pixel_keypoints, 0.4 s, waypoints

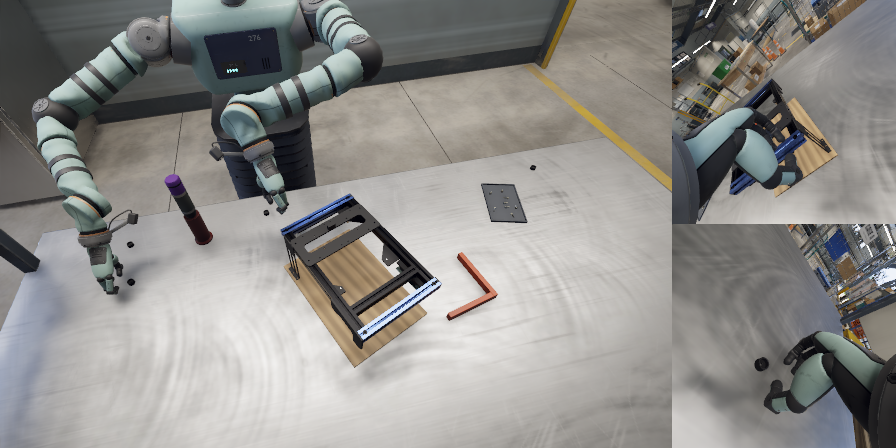R -538 146 851, -6 64 76, 20 76 -62, 16, tips 14 19 91, 14 60 92, 6 36 62. L -136 -36 773, 2 69 72, -63 -55 55, 12, tips 15 -22 91, 14 -57 92, 6 -37 62. Base. Camera 744, -4 -64 -77

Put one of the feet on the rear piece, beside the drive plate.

R255546498285576502281598496t500500500i500500500m500500500 L430410500435468502444481498t500500500i500500500m500500499 B500500500
